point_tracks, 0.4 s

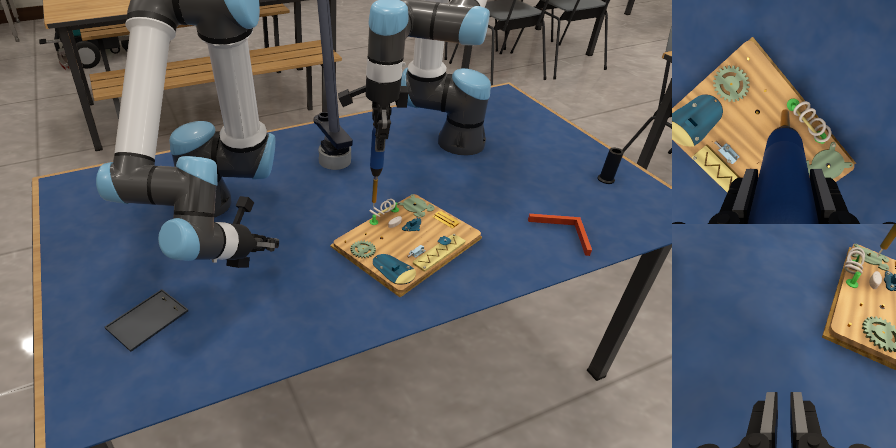R -153 43 1266, 50 5 87, 86 10 -50, 8. L 99 -198 1271, -2 78 63, -5 -63 78, 32. Camera 925, 1 -78 -63
0: (233.2, 240.7, 1.162)
1: (262.8, 241.1, 1.273)
2: (272.6, 242.5, 1.259)
10: (382.1, 87.6, 1.196)
11: (377.2, 130.6, 1.291)
12: (379.7, 142.2, 1.251)

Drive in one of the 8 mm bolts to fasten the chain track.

0: (221.2, 239.8, 1.140)
1: (246.0, 250.0, 1.253)
2: (257.2, 248.6, 1.243)
10: (419.5, 83.7, 1.235)
11: (412.9, 129.3, 1.318)
12: (415.7, 133.4, 1.303)
